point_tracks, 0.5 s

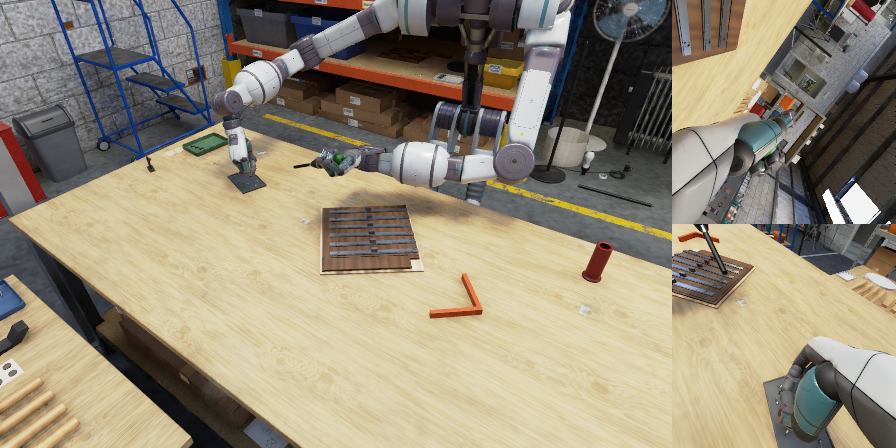R -306 -199 1589, 29 58 76, -10 81 -58, 0, tips 24 49 133, 28 65 135, 9 54 84. L -35 -233 1226, -54 -52 -66, 38 -85 36, 0, tips 85 -116 98, 31 -59 99, 7 -53 92. Base. Camera 844, -3 -80 -60
0: (237.6, 146.0, 1.498)
1: (253.0, 167.2, 1.595)
2: (251.9, 171.2, 1.584)
3: (0.024, 0.049, 0.133)
4: (0.028, 0.065, 0.135)
5: (0.009, 0.054, 0.084)
10: (344.7, 166.8, 1.306)
11: (324.0, 138.6, 1.230)
12: (321.2, 144.1, 1.223)
13: (0.085, -0.116, 0.098)
14: (0.031, -0.059, 0.099)
15: (0.007, -0.053, 0.092)
base: (0.000, 0.000, 0.000)

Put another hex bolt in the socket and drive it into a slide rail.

0: (238.2, 149.8, 1.477)
1: (258.3, 167.1, 1.575)
2: (256.5, 171.7, 1.567)
3: (0.024, 0.051, 0.132)
4: (0.028, 0.064, 0.134)
10: (344.6, 166.4, 1.305)
11: (323.9, 138.2, 1.229)
12: (321.2, 143.7, 1.222)
13: (0.083, -0.117, 0.098)
14: (0.031, -0.058, 0.095)
15: (0.008, -0.054, 0.088)
